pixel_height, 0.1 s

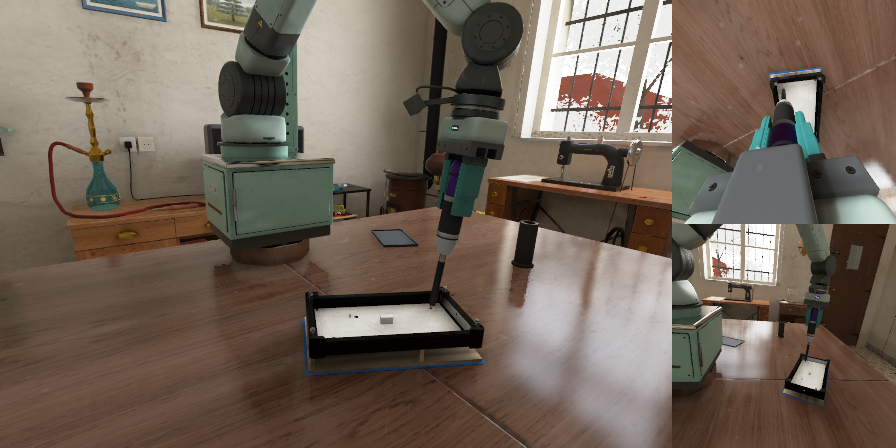R 179 107 510, -11 99 0, 19 2 -98, 32. Camera 307, 0 27 96, 100 -2 0

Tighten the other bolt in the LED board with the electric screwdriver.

R454204200500500500490
